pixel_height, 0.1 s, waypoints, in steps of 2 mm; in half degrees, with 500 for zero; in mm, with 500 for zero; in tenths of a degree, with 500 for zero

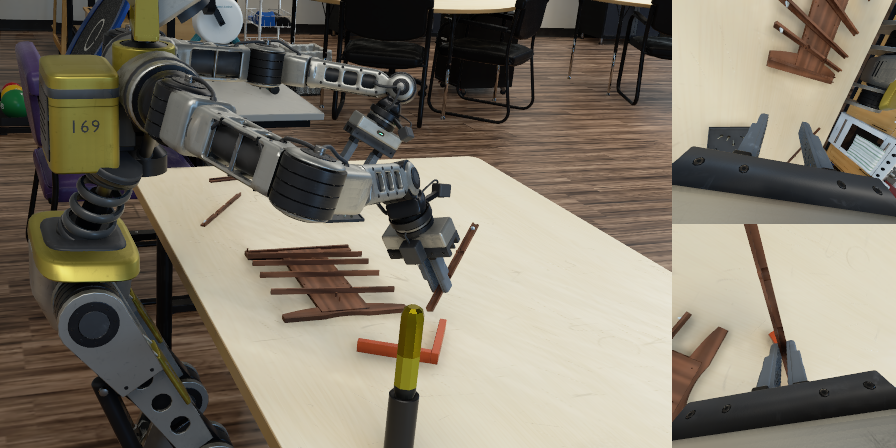R 218 624 1446, 44 88 18, 80 -30 -52, 9. L 68 581 1890, -46 87 -19, -80 -50 -32, 44. Base. Camera 1481, 2 34 94, 100 -7 0

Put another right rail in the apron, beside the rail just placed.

R430276428498492493491 L347175448500501500500 B499500500
